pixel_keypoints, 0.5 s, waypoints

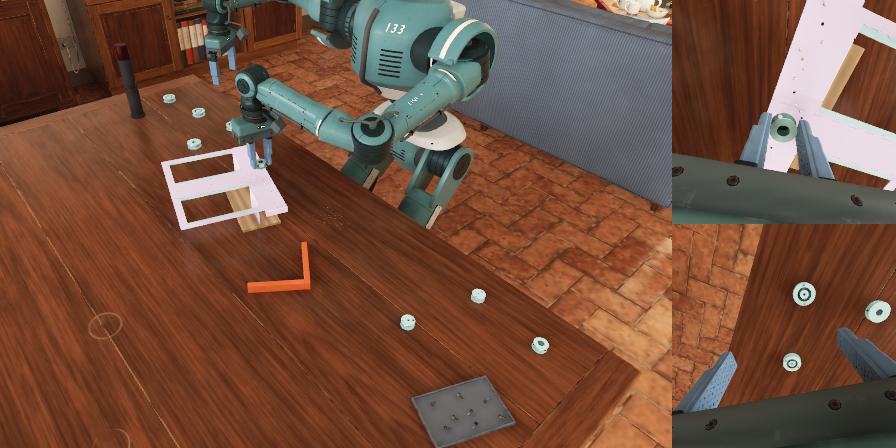R -341 -464 1541, -2 77 64, -25 61 -75, 110. L -186 -156 1243, -1 77 64, -86 32 -40, 28. Base. Camera 1554, 2 -77 -64

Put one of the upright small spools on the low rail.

R384215500 L407339519405405521419400516 B500500500
